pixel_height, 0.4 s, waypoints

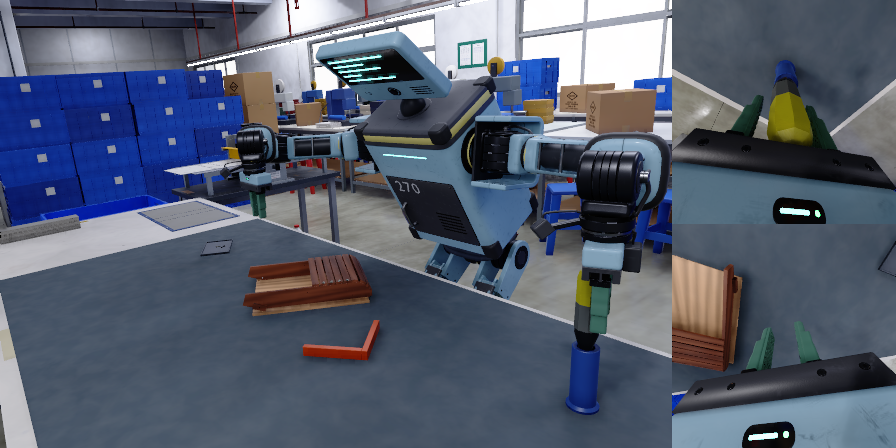R -253 340 1418, 0 100 1, -60 -1 80, 30. L 365 353 669, 0 100 0, 52 0 86, 56. Base. Camera 513, -2 27 96, 100 8 0

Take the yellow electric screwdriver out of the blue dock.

R258212173 L599315158500500500460
